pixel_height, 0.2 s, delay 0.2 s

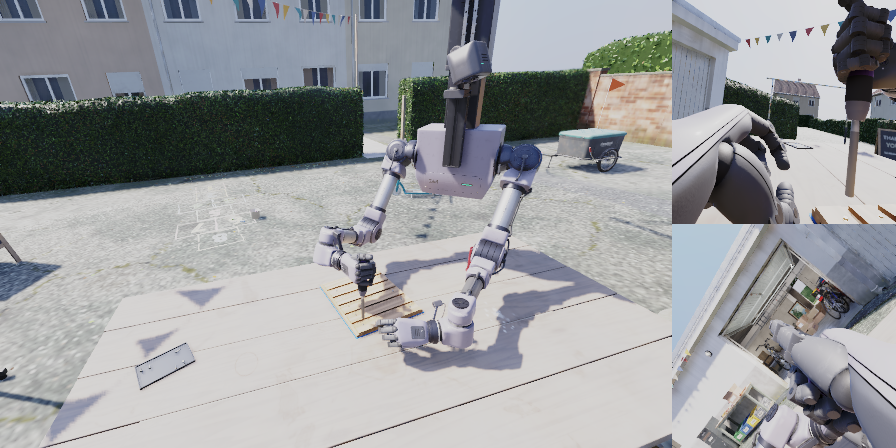R 121 488 776, 99 -4 -11, -11 -6 -99, 0, tips 65 95 80, 21 34 64, 5 31 59, -11 29 55, -27 39 68. L 102 666 707, -73 49 47, 68 55 49, 3, tips 15 -33 108, 22 -60 109, 5 -43 74, -11 -40 66, -27 -38 60. Base. Camera 734, -2 41 91, 100 5 0

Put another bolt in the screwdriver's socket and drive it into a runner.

R382263249500500501500t499501500i500503497m500504498r500501497l500501499 L382327069501500498498t501497499i500502499m500500499r500500499l500500499
